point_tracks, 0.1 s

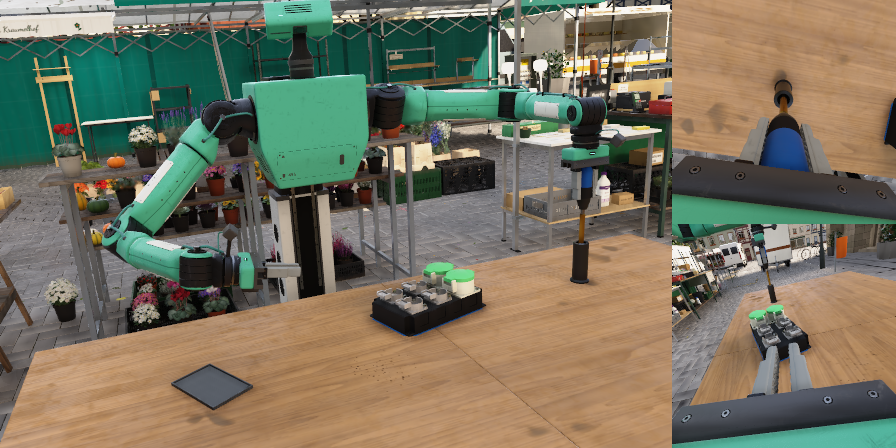R -92 101 1236, 97 2 25, 24 25 -94, 13. L 641 -78 1454, 8 97 24, -94 15 -29, 36. Base. Camera 600, -7 -96 -27
0: (237.9, 269.1, 1.207)
1: (291.9, 266.6, 1.252)
2: (294.4, 271.5, 1.221)
10: (584.5, 146.2, 1.425)
11: (574.2, 194.1, 1.446)
12: (591.8, 191.3, 1.462)
base: (0.000, 0.000, 0.000)

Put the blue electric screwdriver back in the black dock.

0: (237.8, 269.2, 1.207)
1: (291.9, 266.6, 1.252)
2: (294.3, 271.5, 1.221)
10: (583.8, 157.2, 1.434)
11: (579.4, 203.7, 1.460)
12: (585.7, 202.6, 1.466)
